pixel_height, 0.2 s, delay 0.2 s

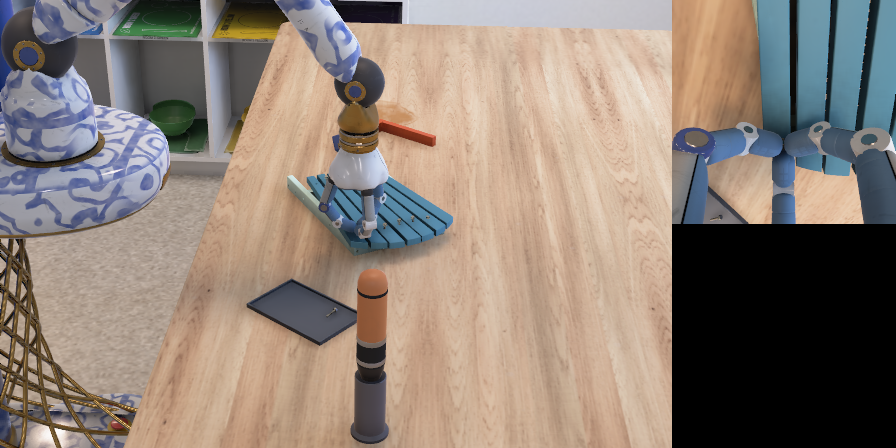R 34 863 1545, 0 100 0, 98 0 -19, 4, tips 0 -10 132, 9 4 132, -9 5 132. Base. Camera 903, 0 48 88, 100 0 0

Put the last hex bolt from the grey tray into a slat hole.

R357229043500500500505t500498500i502501500m498501500 B500500500
